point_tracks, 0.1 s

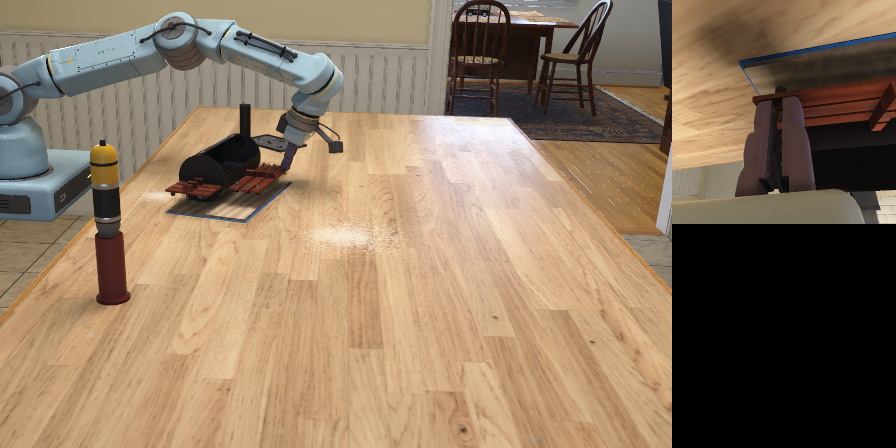R -104 -131 1628, -36 83 44, -27 36 -90, 6. Base. Camera 488, 3 -94 -34
0: (305.0, 110.2, 1.576)
1: (287.7, 159.1, 1.639)
2: (283.8, 162.6, 1.616)
base: (0.000, 0.000, 0.000)

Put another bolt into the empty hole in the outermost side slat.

0: (305.0, 110.2, 1.576)
1: (288.0, 158.8, 1.641)
2: (283.4, 162.9, 1.614)
